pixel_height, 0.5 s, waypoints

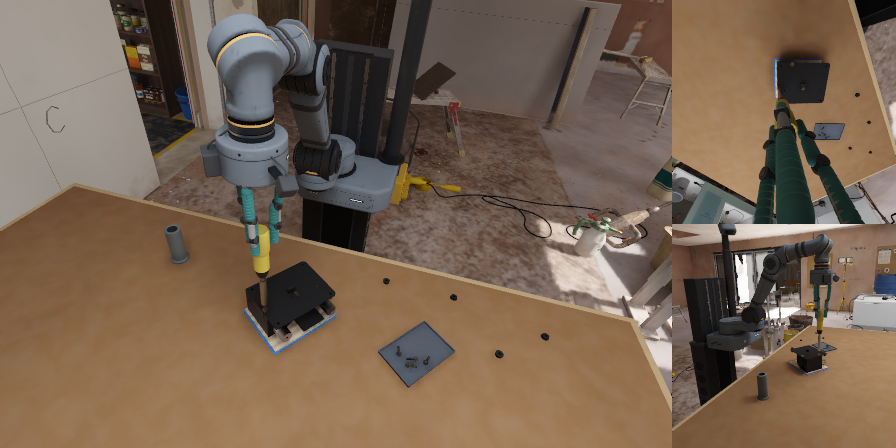R -101 419 465, -1 100 1, 14 -1 99, 34. Base. Camera 704, 5 63 78, 100 -8 0

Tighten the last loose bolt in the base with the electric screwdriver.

R258234294500500500466 B500500500
